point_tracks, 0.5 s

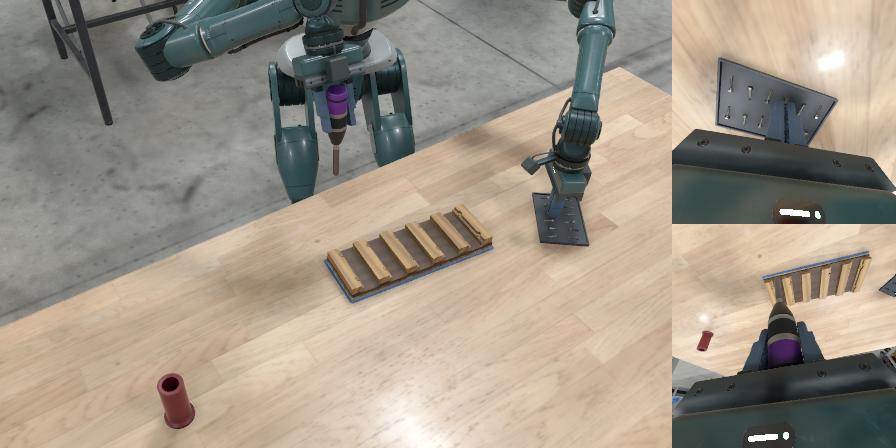R 4 -177 1141, 17 90 40, 89 -32 34, 36. L 453 -29 1372, -1 72 69, -1 -69 72, 2. Base. Camera 949, 1 -72 -70
0: (325.0, 51.0, 1.093)
1: (322.9, 125.2, 1.131)
2: (351.8, 116.5, 1.150)
10: (567.3, 163.7, 1.289)
11: (551.5, 205.2, 1.380)
12: (554.1, 212.6, 1.364)
base: (0.000, 0.000, 0.000)

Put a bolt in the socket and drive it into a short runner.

0: (369.3, 46.4, 1.108)
1: (374.8, 117.0, 1.152)
2: (384.7, 114.0, 1.159)
10: (566.3, 149.7, 1.265)
11: (544.8, 192.9, 1.356)
12: (547.9, 201.1, 1.337)
